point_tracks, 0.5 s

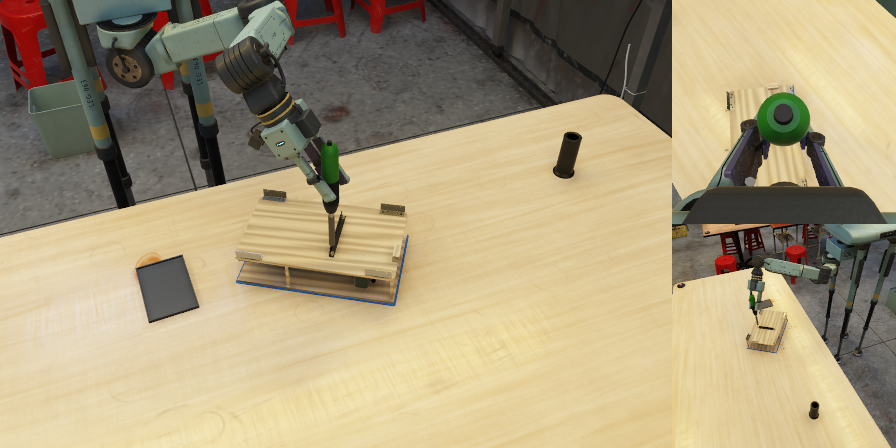R -10 -68 1118, 53 72 44, -32 65 -68, 30. Base. Camera 1713, -3 -73 -68
0: (289.4, 128.3, 1.065)
1: (333.8, 174.6, 1.135)
2: (324.1, 192.5, 1.101)
base: (0.000, 0.000, 0.000)

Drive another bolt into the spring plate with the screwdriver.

0: (293.3, 127.2, 1.080)
1: (332.1, 182.8, 1.130)
2: (325.6, 189.8, 1.117)
